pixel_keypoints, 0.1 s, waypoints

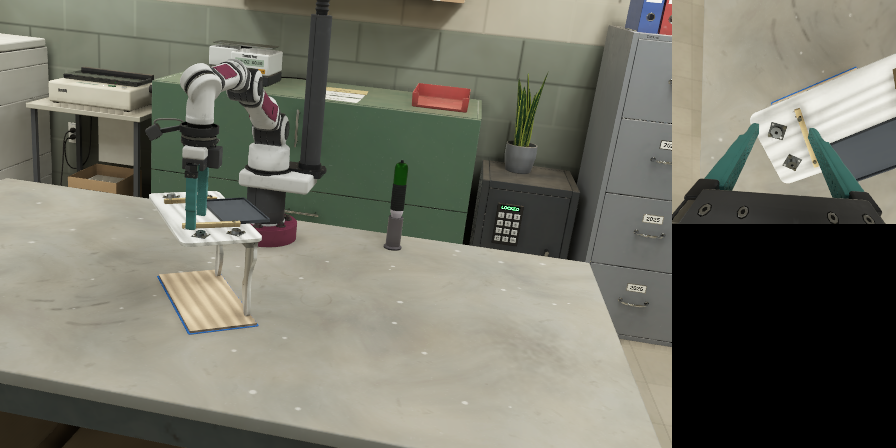R -259 -15 1365, -10 94 32, 6 -32 95, 72. Camera 669, 9 -94 -32

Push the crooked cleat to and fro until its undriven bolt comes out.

R363393500349495506371478495
